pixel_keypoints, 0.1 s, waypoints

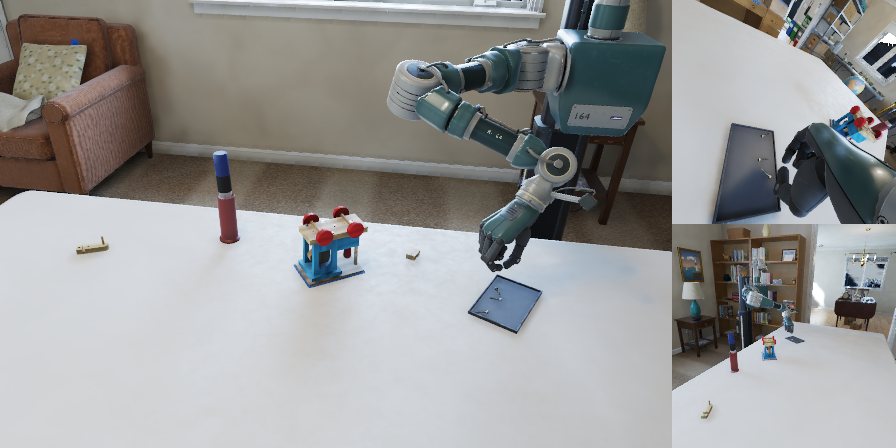R 324 91 1045, -3 89 45, -89 17 -42, 0, tips 17 37 106, 19 57 108, 7 44 74, -10 40 66, -21 39 59. Base. Camera 662, 1 -86 -51

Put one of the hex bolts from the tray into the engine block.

R673492505666571506657575504t500500500i500500500m500500500r500500500l500500500 B500499500
